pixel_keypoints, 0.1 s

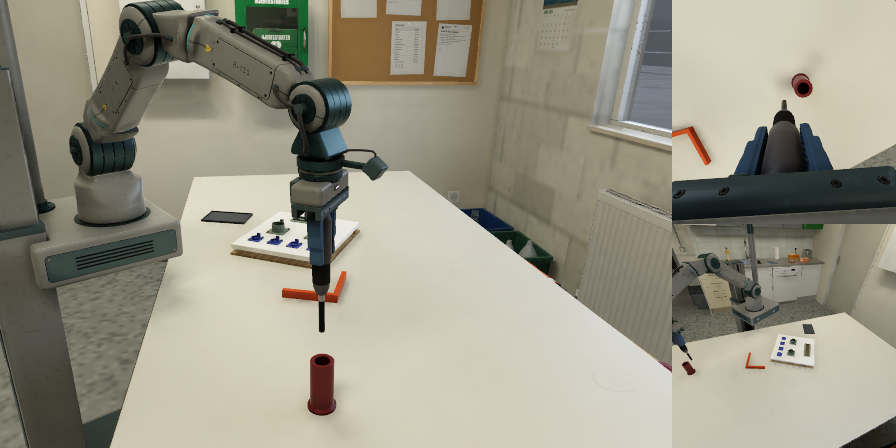R -21 43 782, 1 93 37, -37 35 -86, 34. Base. Camera 569, 2 -94 -34

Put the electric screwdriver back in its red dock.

R486437463490549443485556479
